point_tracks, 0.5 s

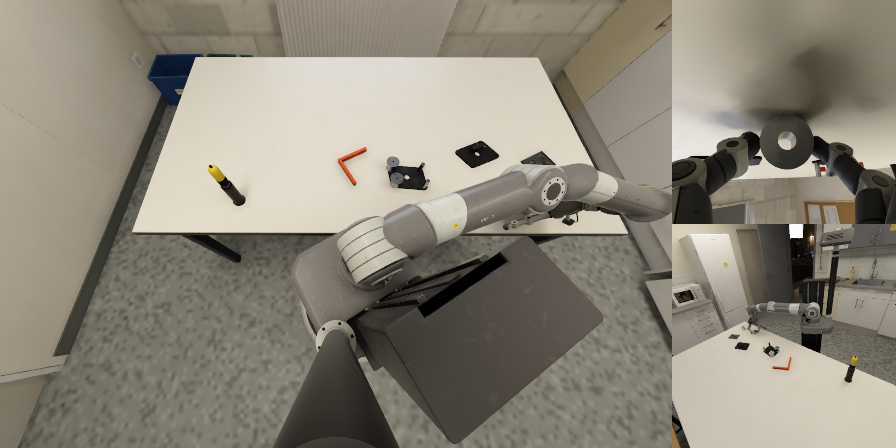R 663 -92 827, -57 -13 81, -68 63 -38, 48, tips 0 -36 176, 30 125 157, 0 34 178, -30 124 157. Base. Head -30 68. Camera 764, 0 -37 -93
0: (559.6, 199.4, 0.730)
1: (518.0, 192.8, 0.840)
2: (511.1, 203.5, 0.814)
3: (0.000, -0.036, 0.176)
4: (0.030, 0.125, 0.157)
5: (0.000, 0.034, 0.178)
6: (-0.030, 0.124, 0.157)
base: (0.000, 0.000, 0.000)
head: (-0.524, 1.188)

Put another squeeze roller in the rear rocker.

0: (558.4, 199.7, 0.732)
1: (517.1, 192.9, 0.842)
2: (510.2, 203.6, 0.817)
3: (0.000, -0.037, 0.175)
4: (0.030, 0.124, 0.157)
6: (-0.030, 0.124, 0.158)
